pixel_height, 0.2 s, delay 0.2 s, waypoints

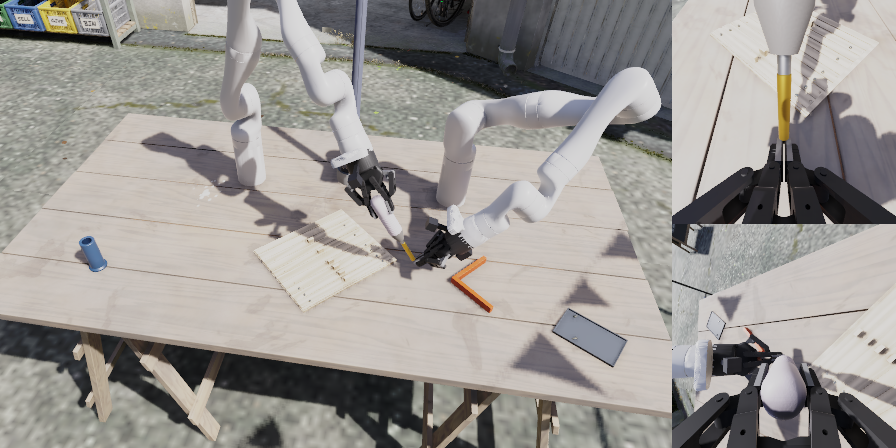R 113 792 918, 41 81 -43, -85 51 15, 35. L 235 956 896, -66 74 11, 16 0 99, 2. Camera 1017, 0 68 73, 100 0 0

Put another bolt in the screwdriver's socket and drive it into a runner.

R380206225491487500490 L422257064500499498498
